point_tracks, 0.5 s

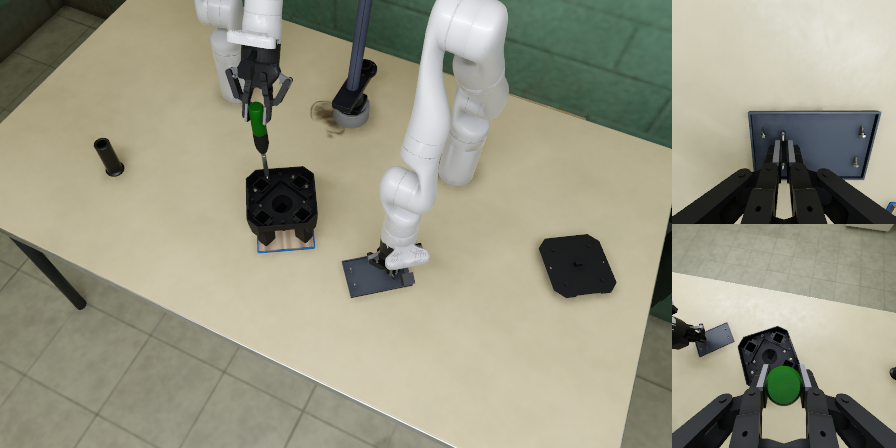R -159 -229 1171, -12 88 46, -97 -20 12, 31. L 131 98 1333, -1 52 85, -98 18 -12, 5. Camera 1987, 1 -52 -85
0: (259.8, 49.1, 1.116)
1: (268.1, 111.8, 1.168)
2: (244.1, 107.5, 1.174)
10: (397.1, 239.8, 1.230)
11: (386.7, 266.7, 1.331)
12: (397.3, 264.6, 1.334)

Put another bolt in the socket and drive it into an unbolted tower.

0: (260.1, 51.3, 1.123)
1: (261.1, 112.2, 1.177)
2: (251.7, 110.5, 1.179)
10: (396.8, 242.1, 1.240)
11: (386.0, 268.8, 1.341)
12: (397.6, 266.6, 1.344)
